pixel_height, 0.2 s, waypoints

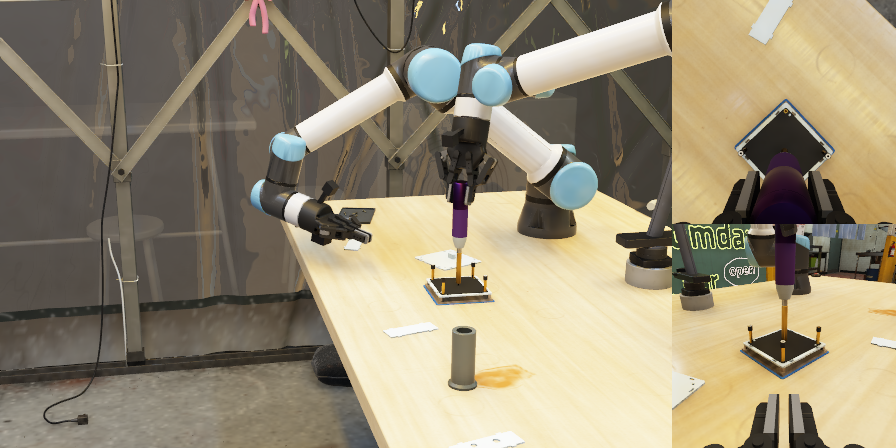R 49 568 1936, 80 19 -56, -57 0 -82, 6. L 250 436 1793, -15 96 -22, -82 0 57, 32. Camera 656, 0 27 96, 100 1 0

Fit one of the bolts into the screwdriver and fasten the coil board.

R360234087501500500502 L460193216500502500468
